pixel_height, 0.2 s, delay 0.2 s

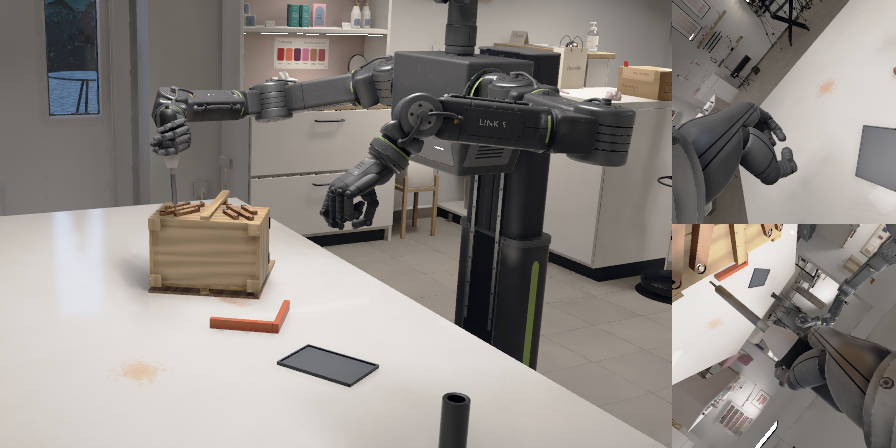R -340 314 1693, -43 21 -88, 90 10 -42, 0, tips 13 38 102, 17 47 104, 4 28 97, -11 39 103, -24 40 91. L 33 349 1269, 0 100 0, 95 0 32, 4, tips 14 -28 90, 15 -51 92, 5 -37 62, -8 -34 56, -18 -33 50. Base. Camera 622, 1 26 97, 100 -4 0

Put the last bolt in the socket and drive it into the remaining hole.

R149149304504495508500t498512495i500492497m500499499l501498499 L348230272500500500499t500500500i500500500m500501500r500500500l501501500 B500500500
